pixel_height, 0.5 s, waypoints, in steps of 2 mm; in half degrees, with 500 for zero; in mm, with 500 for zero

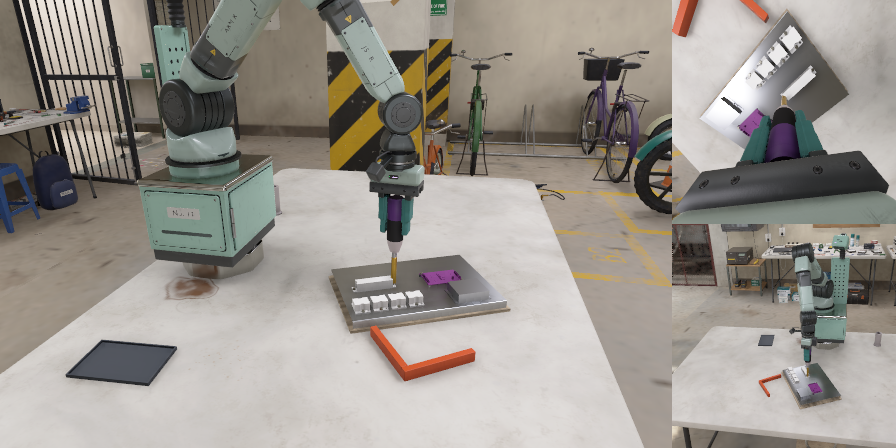R 109 355 861, -1 100 -1, -93 -1 38, 33. Camera 1271, -1 37 93, 100 2 0

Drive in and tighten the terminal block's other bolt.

R394228455500500500468
